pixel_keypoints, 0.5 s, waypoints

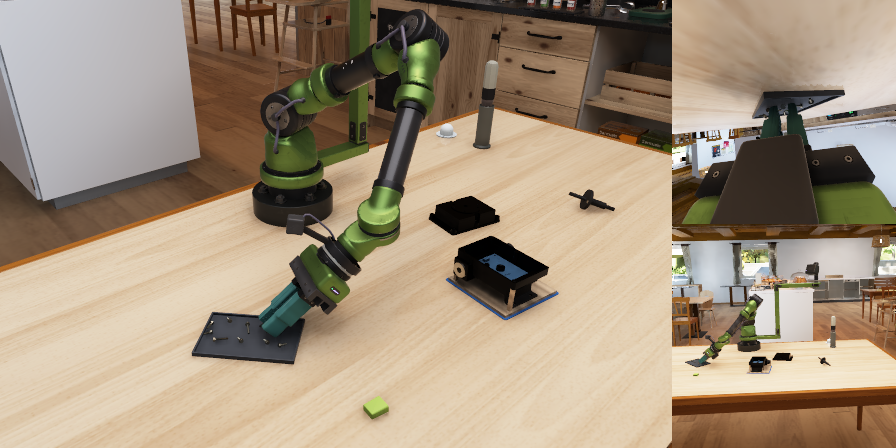R -95 146 844, -72 69 9, 33 45 -83, 13. Camera 553, 0 -88 -48

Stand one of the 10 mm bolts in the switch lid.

R493564501434638496437652505
